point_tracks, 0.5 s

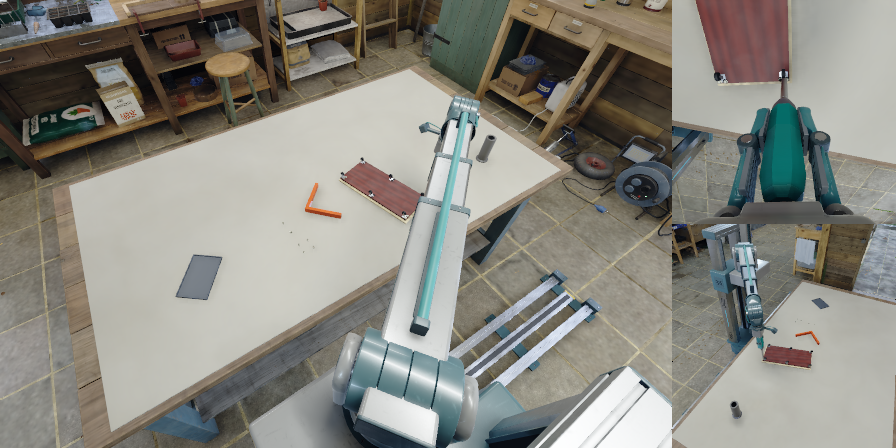R 333 -174 1071, -5 58 81, 68 -58 46, 28. Base. Camera 902, 0 -61 -79
0: (448.4, 141.3, 0.974)
1: (432.2, 173.7, 1.060)
2: (440.0, 166.5, 1.082)
base: (0.000, 0.000, 0.000)

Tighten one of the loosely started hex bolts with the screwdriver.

0: (449.8, 139.9, 0.973)
1: (435.8, 170.3, 1.065)
2: (439.0, 167.3, 1.074)
